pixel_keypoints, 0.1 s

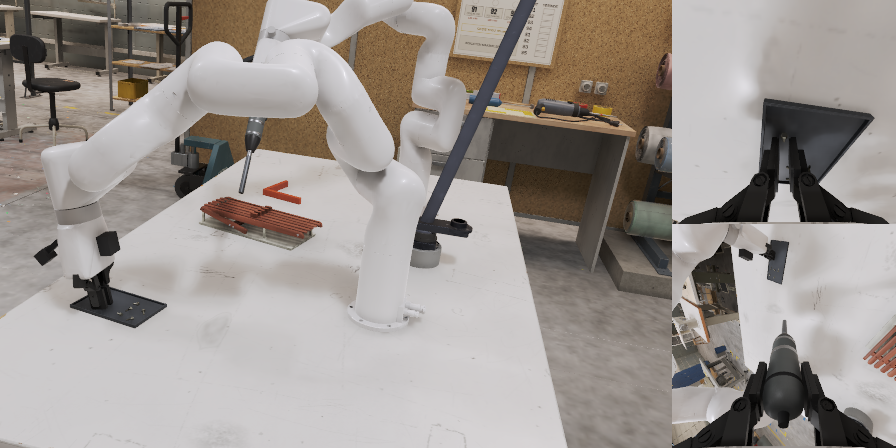R -167 -263 1350, -15 93 -35, 2 35 94, 35. L -442 132 1141, 12 95 30, 20 -32 93, 10. Camera 593, 10 -93 -35

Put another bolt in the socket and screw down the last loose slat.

R434253500423314505426328495 L249514500268599498261608502
